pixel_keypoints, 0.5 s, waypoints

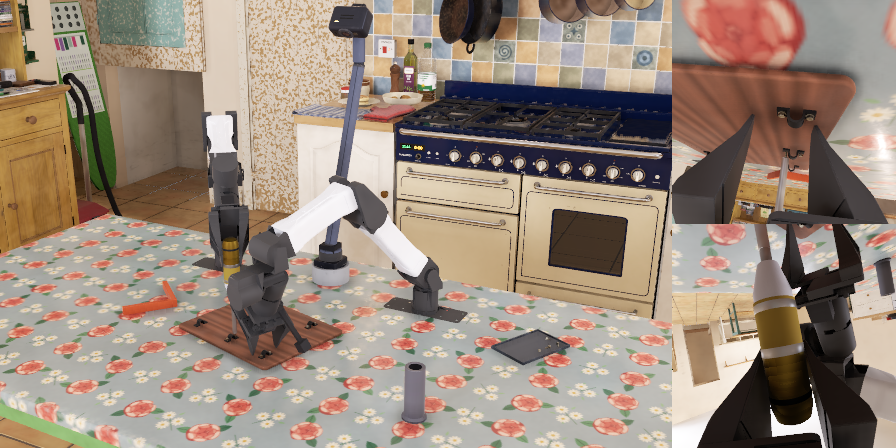R -229 83 1790, 15 73 -67, 99 -6 16, 36. L -155 266 1774, -27 67 69, -83 21 -52, 56. Camera 1600, -1 -95 -32

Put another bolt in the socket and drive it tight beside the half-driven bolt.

R392490500384550500405547499 L440632500412690499444673501
